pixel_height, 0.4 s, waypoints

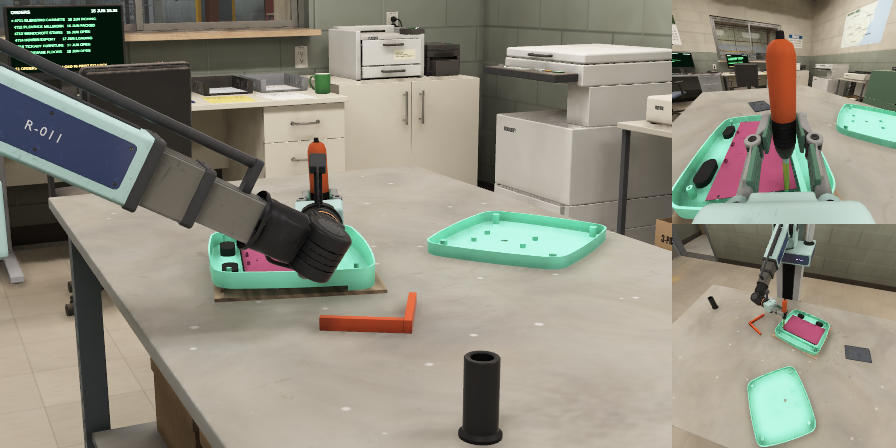R -29 322 1510, -1 -9 100, 100 -5 0, 29. Base. Camera 473, 0 23 97, 100 1 0

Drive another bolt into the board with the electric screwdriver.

R320198153499483500471 B500500500
